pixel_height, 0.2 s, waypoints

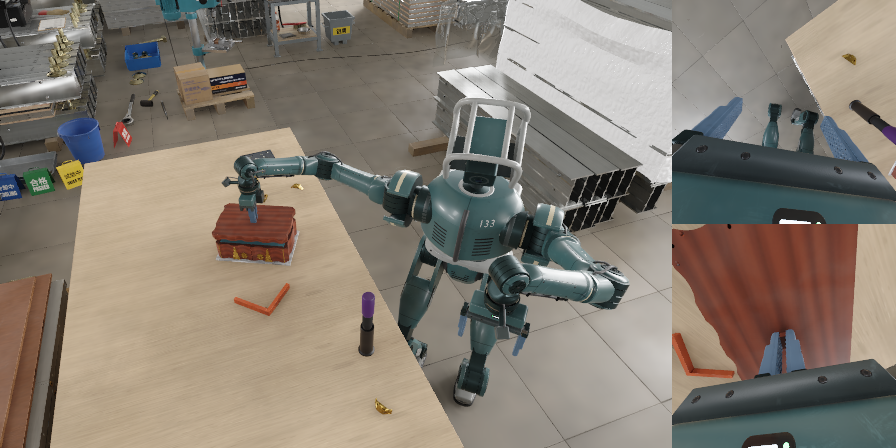R -306 1054 1283, 0 100 0, 12 0 99, 7. L 325 889 643, 0 100 0, -90 0 44, 110. Base. Camera 1185, -1 65 76, 100 2 0

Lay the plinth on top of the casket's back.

R253216133500500500493 L488339295
